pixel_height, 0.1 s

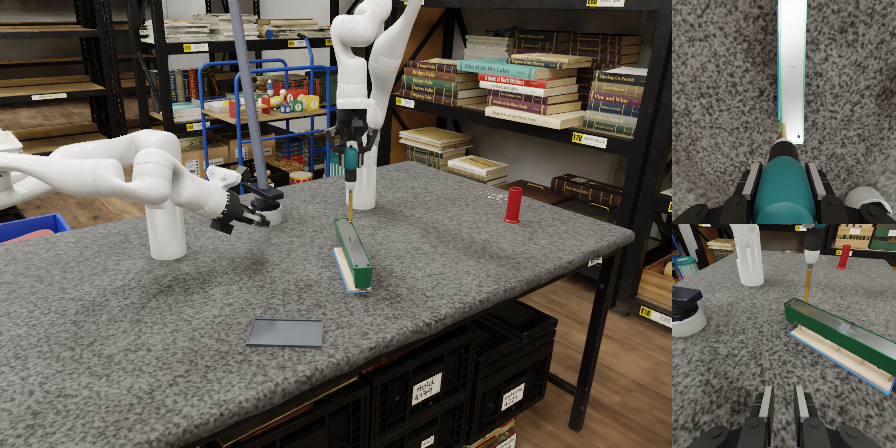R -176 469 1194, 53 54 66, 78 0 -62, 17. L 41 370 1378, 0 100 0, -99 0 -14, 36. Camera 628, 0 37 93, 100 -1 0

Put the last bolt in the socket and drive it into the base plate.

R257220158500500500500 L350158256500500500491
